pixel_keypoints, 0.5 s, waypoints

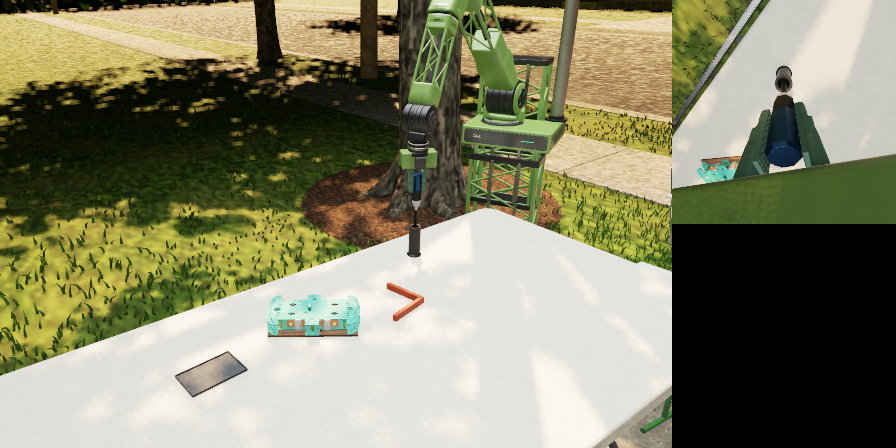R 262 -105 1809, 2 91 42, 99 -6 8, 28. Base. Camera 1641, -2 -91 -41

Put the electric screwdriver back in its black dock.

R579425514573476514583476513
